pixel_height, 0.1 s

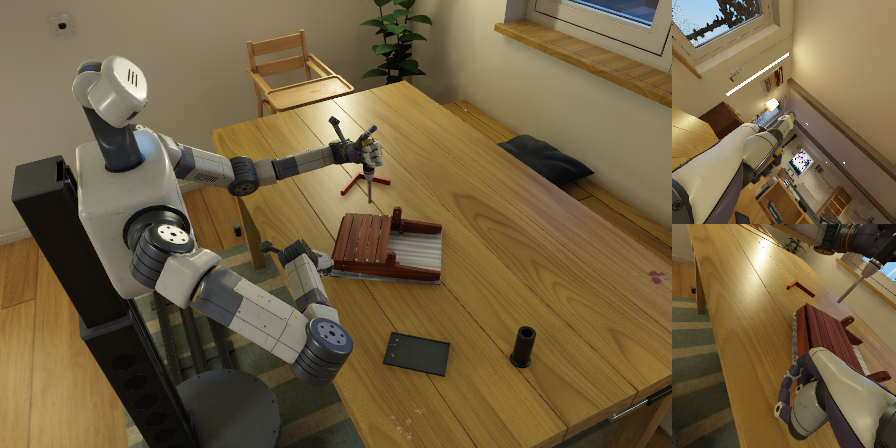R -137 1005 993, -9 99 5, 44 0 90, 0, tips 18 40 105, 19 53 107, 6 45 63, -10 43 56, -22 42 51. L 23 725 1180, -15 -24 -96, -94 32 7, 0, tips 69 -93 80, 22 -49 86, 5 -43 81, -11 -41 78, -29 -44 74. Base. Camera 1037, -4 63 78, 100 7 0

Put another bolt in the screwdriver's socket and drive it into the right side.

R313285037500493500500t500504497i501496498m500499501r500500500l500500500 L362155312501500500500t496498500i500501497m500500495r500500496l500500498 B500500500
